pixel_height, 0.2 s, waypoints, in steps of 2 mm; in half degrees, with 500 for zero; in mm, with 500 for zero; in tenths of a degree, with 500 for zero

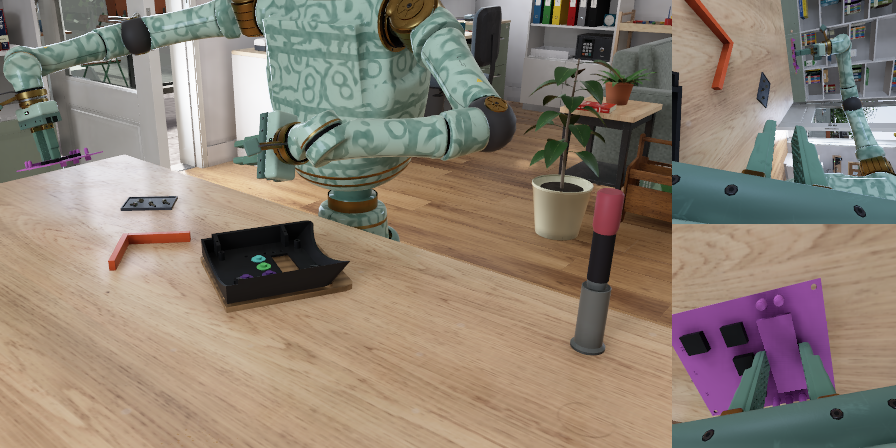R -664 425 1512, 22 96 -16, -76 27 59, 33. L -169 320 1161, -71 28 64, 5 -90 44, 18. Base. Camera 1284, 0 37 93, 100 0 0

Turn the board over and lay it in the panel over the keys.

R063156433490507485467 L233145488521495490500 B500500500
